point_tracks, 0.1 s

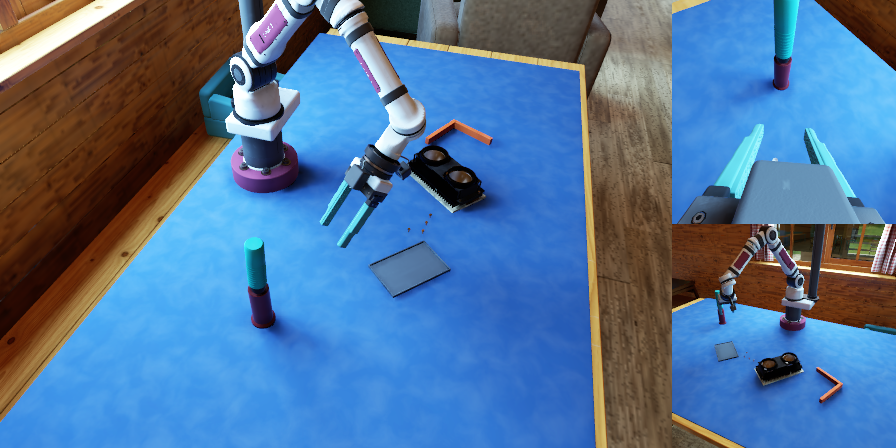R -1 12 930, -51 78 37, -51 -62 60, 54. Camera 814, 0 -71 -71
0: (368.3, 177.6, 0.885)
1: (344.6, 241.9, 0.907)
2: (324.6, 217.2, 0.952)

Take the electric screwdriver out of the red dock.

0: (341.2, 172.4, 0.851)
1: (322.0, 241.3, 0.870)
2: (298.0, 217.5, 0.911)
